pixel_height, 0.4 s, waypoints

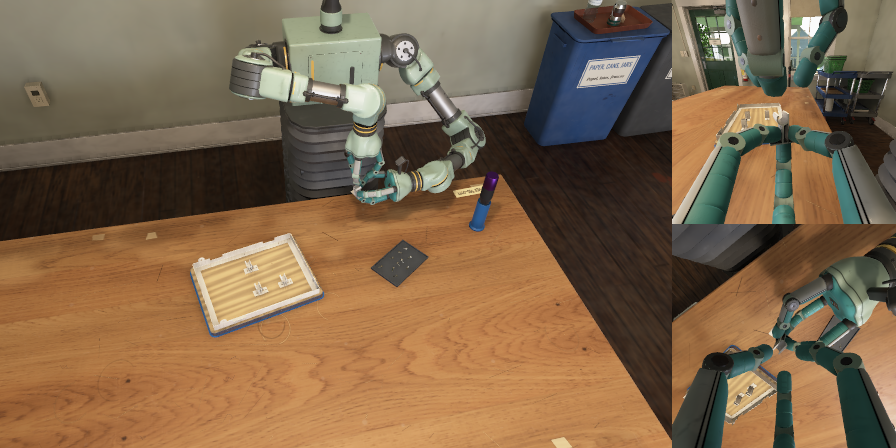R 83 939 1064, -1 100 0, 66 1 -75, 31, tips 0 -23 147, 21 12 146, -20 12 147. L 85 1010 1069, -95 0 -30, -26 -50 83, 7, tips 0 13 145, 9 -6 145, -9 -5 145. Base. Camera 1165, 1 73 68, 100 -2 0

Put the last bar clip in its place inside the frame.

R358178210503485487501t500499500i501501500m500500500 L359191155502500500493t499497499i495504497m503502498 B500501500
